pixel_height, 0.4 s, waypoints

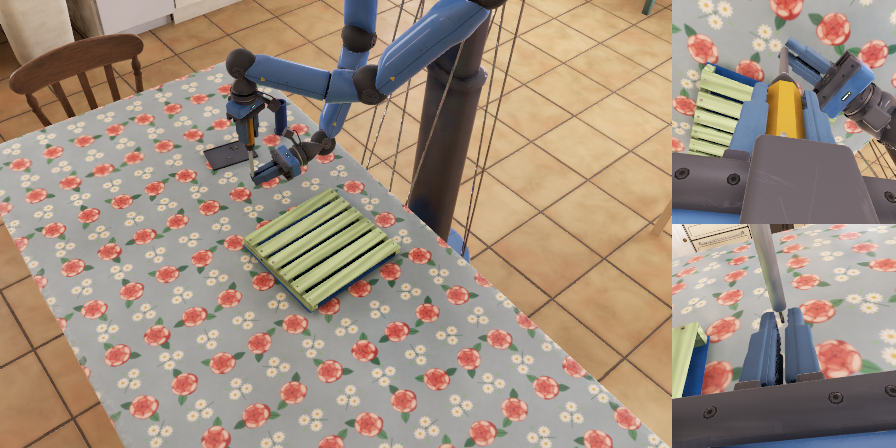R -194 1325 1387, -84 17 -51, -52 0 86, 10. L -205 1164 1382, 1 100 0, 60 0 80, 29. Base. Camera 1414, 2 74 68, 100 -2 0

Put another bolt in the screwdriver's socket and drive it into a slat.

R260176083499502497501 L248135251500500500472 B500500500
